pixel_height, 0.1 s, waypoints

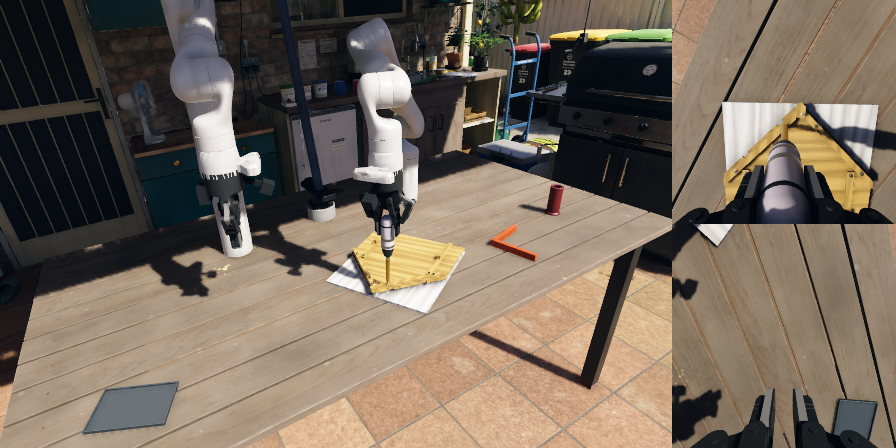R -239 391 731, 0 100 0, 16 0 -99, 14. L 90 447 832, 1 100 -1, -85 1 52, 32. Camera 641, -3 46 89, 100 7 0

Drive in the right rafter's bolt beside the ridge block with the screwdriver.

R235234250501499498500 L387227189500500499468
